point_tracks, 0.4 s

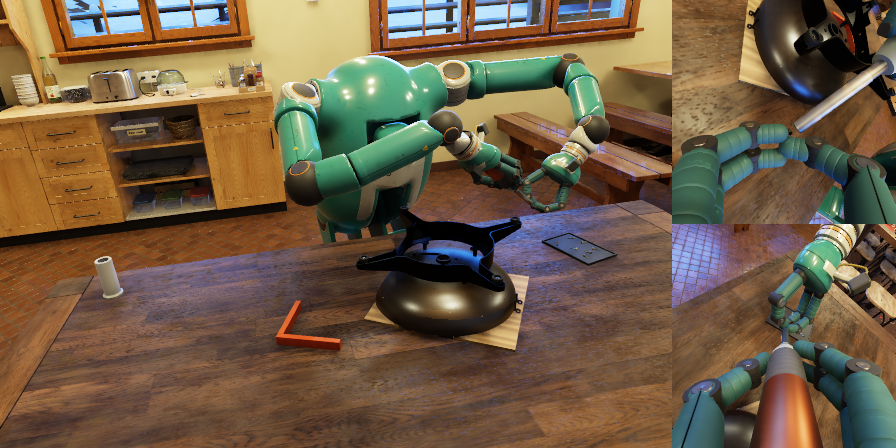R 388 -95 1099, 73 42 55, 65 -16 -74, 19, tips 0 -19 146, 12 17 146, -12 17 146. L 475 -40 1169, -61 80 4, -79 -60 13, 0, tips 0 5 129, 12 -5 130, -12 -5 130. Base. Camera 614, -8 -91 -41
0: (475.5, 155.3, 1.033)
1: (497.7, 183.3, 1.113)
2: (513.2, 179.5, 1.084)
3: (0.000, -0.019, 0.146)
4: (0.012, 0.017, 0.146)
5: (-0.012, 0.017, 0.146)
10: (562.1, 167.0, 1.164)
11: (527.7, 204.1, 1.171)
12: (534.6, 209.1, 1.168)
13: (0.000, 0.005, 0.129)
14: (0.012, -0.005, 0.130)
15: (-0.012, -0.005, 0.130)
base: (0.000, 0.000, 0.000)

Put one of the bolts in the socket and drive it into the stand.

0: (477.3, 156.7, 1.037)
1: (502.6, 182.7, 1.112)
2: (511.6, 182.6, 1.093)
3: (0.000, -0.003, 0.139)
4: (0.012, 0.005, 0.142)
5: (-0.012, 0.003, 0.141)
10: (562.2, 166.9, 1.164)
11: (527.7, 204.0, 1.171)
12: (534.8, 209.1, 1.168)
13: (0.000, 0.003, 0.128)
14: (0.012, -0.003, 0.129)
15: (-0.012, -0.003, 0.129)
